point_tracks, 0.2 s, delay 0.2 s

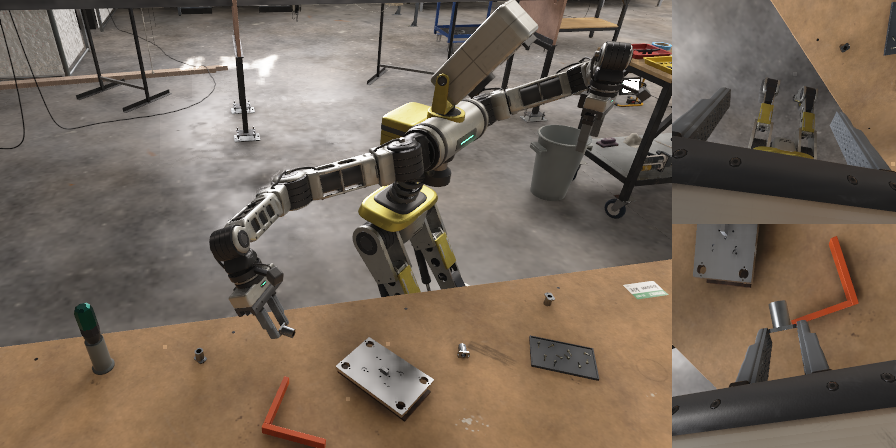R -120 212 1031, 40 84 36, -39 51 -77, 29. L 642 -216 1270, -1 83 56, -63 43 -65, 110. Base. Camera 925, 2 -82 -57
0: (250.1, 278.8, 0.988)
1: (282.5, 317.7, 1.050)
2: (271.2, 333.5, 1.012)
10: (601.9, 92.2, 1.202)
11: (579.2, 146.6, 1.228)
12: (594.3, 130.2, 1.312)
base: (0.000, 0.000, 0.000)

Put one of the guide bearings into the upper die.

0: (266.0, 277.9, 0.997)
1: (286.3, 325.2, 1.045)
2: (282.8, 330.9, 1.027)
